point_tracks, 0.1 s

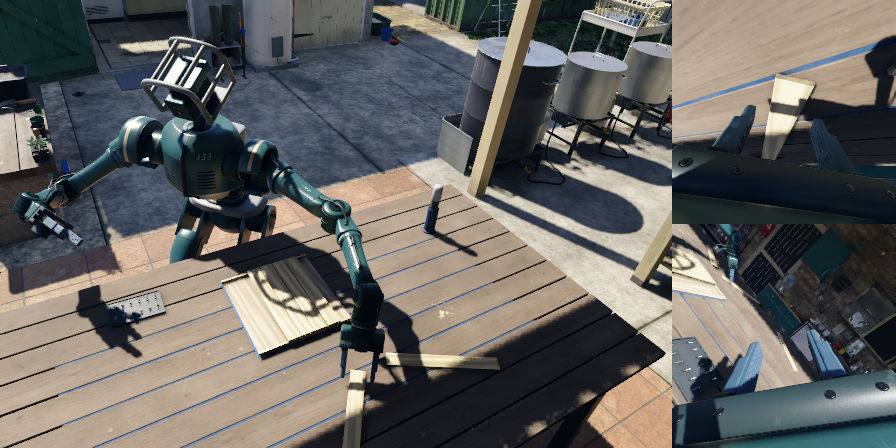R -709 32 1295, 80 40 -44, -24 -45 -86, 54. L 56 386 1253, -11 98 13, 99 12 -7, 65. Base. Camera 1104, 6 -79 -61
0: (43.8, 217.0, 1.348)
1: (77.8, 240.8, 1.327)
2: (58.1, 228.8, 1.264)
10: (362.3, 328.5, 1.236)
11: (373.4, 375.5, 1.250)
12: (340.3, 370.8, 1.255)
base: (0.000, 0.000, 0.000)

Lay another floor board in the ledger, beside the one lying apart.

0: (43.8, 217.1, 1.348)
1: (77.9, 240.8, 1.327)
2: (58.1, 228.8, 1.264)
10: (362.0, 331.3, 1.245)
11: (373.1, 377.9, 1.259)
12: (340.3, 373.4, 1.264)
